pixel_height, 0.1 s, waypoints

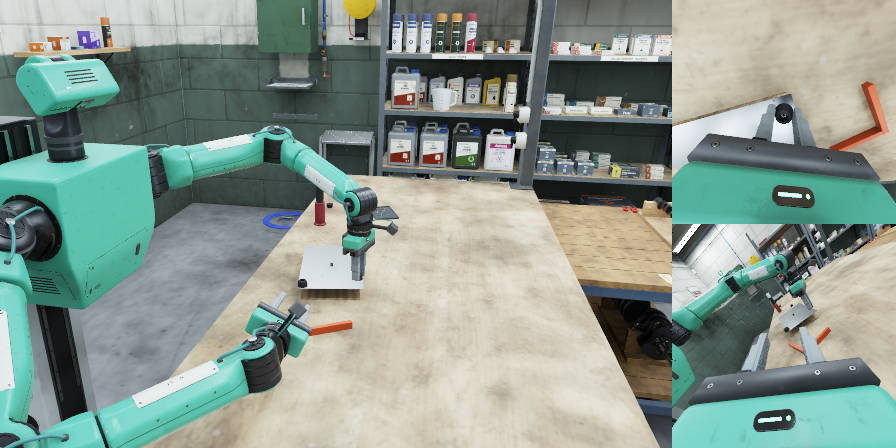R -87 531 961, 21 0 98, 89 42 -19, 46. L 63 642 1338, -1 100 -1, -46 -2 -89, 25. Base. Camera 720, 0 35 94, 100 0 0

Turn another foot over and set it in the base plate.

R292304189499500500500 L358277066501500499475 B500499500
